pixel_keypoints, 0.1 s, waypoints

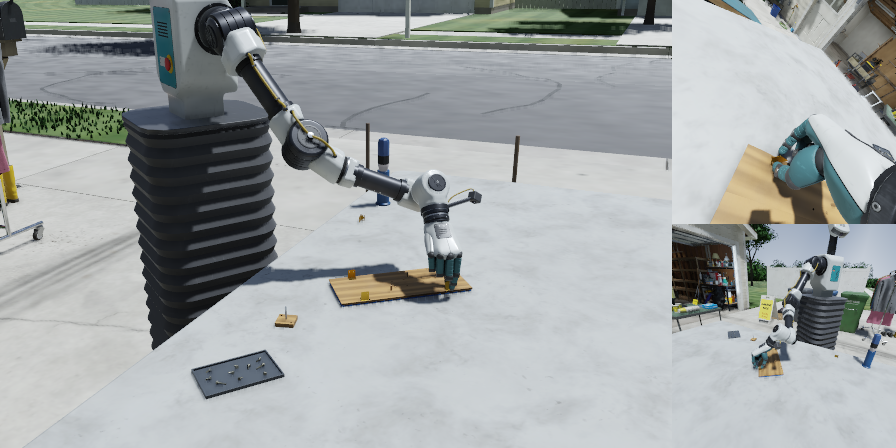R 259 132 1517, 5 94 33, 14 32 -94, 5, tips 15 32 124, 16 61 126, 7 44 74, -10 41 64, -21 38 58. Base. Camera 692, -1 -94 -35

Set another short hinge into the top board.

R612511500610582498612587502t500501500i500500500m500500501r500500502l500501501 B500501500
